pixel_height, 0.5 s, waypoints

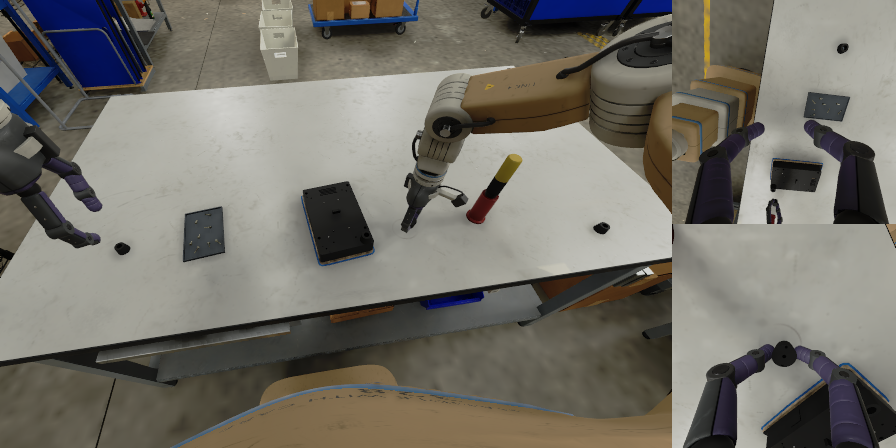R 184 535 396, 0 100 0, -58 0 -82, 21, tips 0 -19 146, 0 19 146. L -338 301 226, 0 100 0, -42 0 91, 46, tips 0 32 146, 0 -31 146. Base. Head -8 54. Camera 580, 0 81 59, 100 0 0

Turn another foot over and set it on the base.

R410209091499498506485t500509497i500488496 L125208278512533463501t500501500i500499500 B500500500
